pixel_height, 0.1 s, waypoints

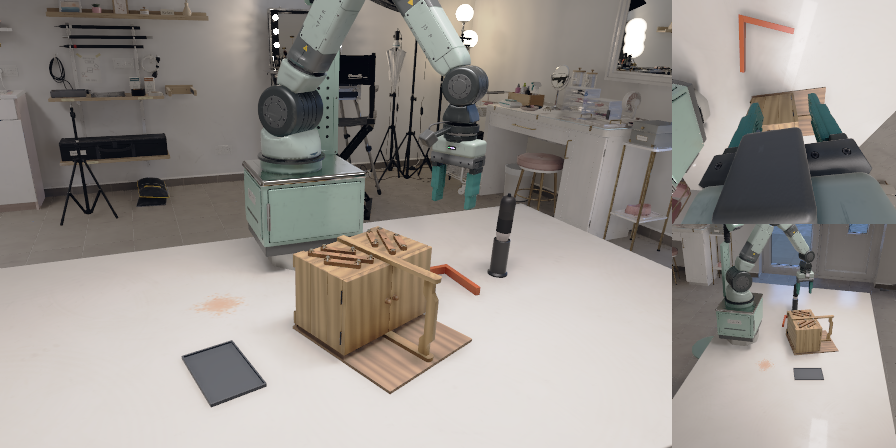R 245 312 986, 0 100 -1, 71 0 -70, 66. Camera 549, 1 35 94, 100 -2 0

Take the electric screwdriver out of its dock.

R477192237500541499500
